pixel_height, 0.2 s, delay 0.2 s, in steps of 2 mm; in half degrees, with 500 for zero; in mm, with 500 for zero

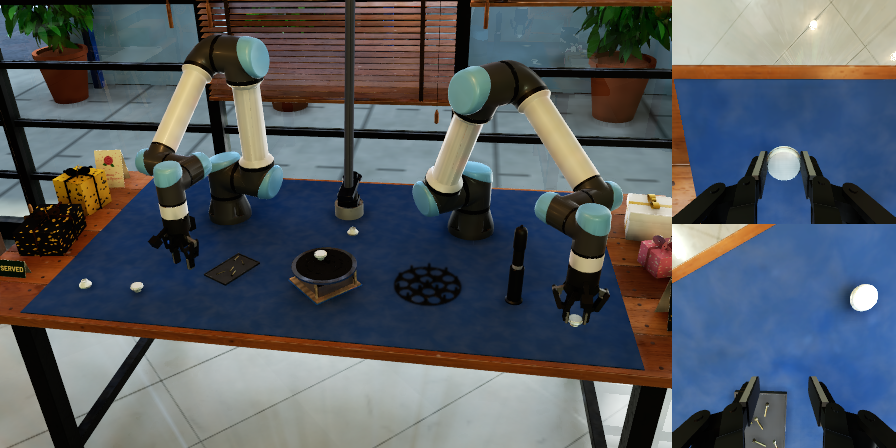R -487 1008 1616, 0 100 -1, -80 1 59, 53. L 557 1025 1317, -1 100 0, -98 -1 19, 36. Camera 1867, -2 49 87, 100 4 0

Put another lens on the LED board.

R152262425501470501500 L542309434500500500484
